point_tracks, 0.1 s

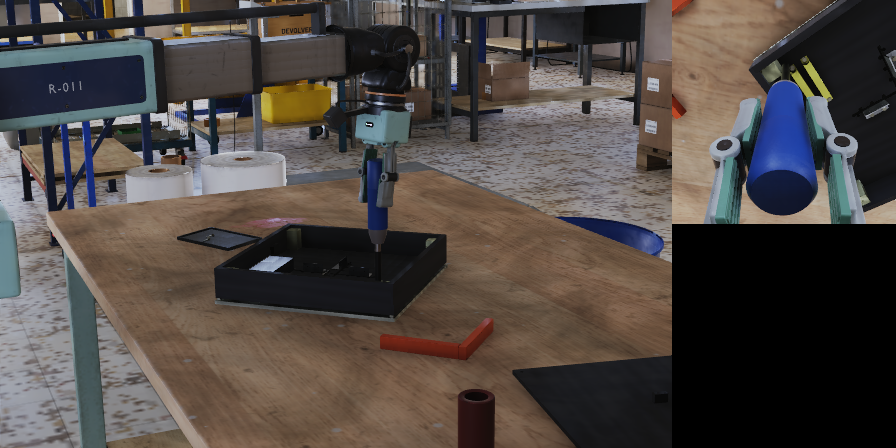R 62 -45 1740, -9 98 16, -61 -18 77, 31. Base. Camera 583, -2 -97 -25
0: (382.3, 117.2, 1.721)
1: (385.7, 196.9, 1.721)
2: (364.9, 191.6, 1.760)
base: (0.000, 0.000, 0.000)

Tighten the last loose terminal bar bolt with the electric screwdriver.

0: (381.8, 116.4, 1.719)
1: (383.2, 195.7, 1.722)
2: (366.3, 191.4, 1.755)
